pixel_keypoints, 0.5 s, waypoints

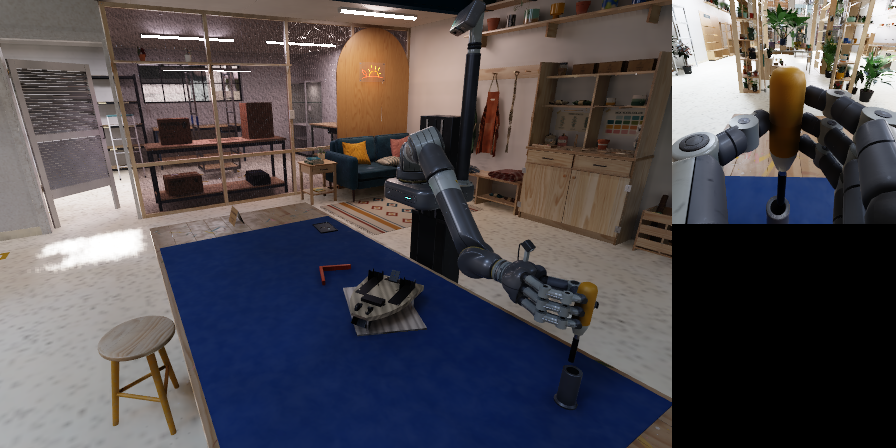R 523 175 789, 49 28 -83, -87 19 -45, 28, tips 0 -25 174, 30 26 178, 0 26 178, -30 26 178. Base. Camera 690, -2 -94 -33

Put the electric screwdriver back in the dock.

R692592502747622499739628507t500522491i500486496m500488496r500487496 B500500500
